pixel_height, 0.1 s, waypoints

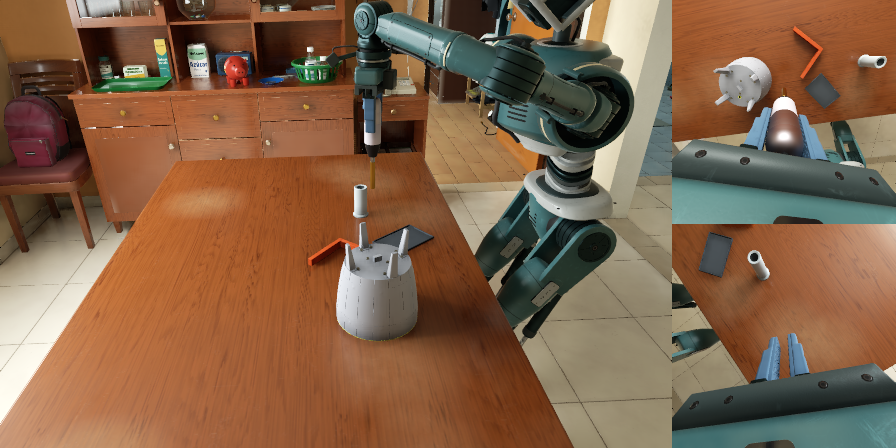R 95 448 1617, -15 91 -40, -94 0 35, 13. L 71 325 1033, 1 100 -1, 35 0 94, 36. Base. Camera 716, -1 48 88, 100 3 0

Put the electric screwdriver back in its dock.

R368105269498500501500 L373122393501500500465 B500459500
